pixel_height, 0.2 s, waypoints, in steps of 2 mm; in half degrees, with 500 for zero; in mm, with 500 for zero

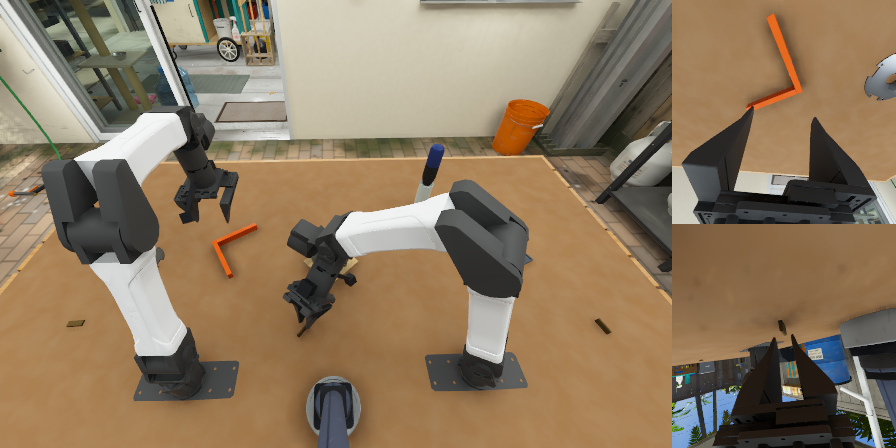R -67 613 245, -46 67 -58, 78 0 -63, 19. L -314 514 470, -1 100 8, -100 -1 3, 75. Camera 1403, 0 75 66, 100 0 0

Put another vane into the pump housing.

R306323388500500500494 L211218444
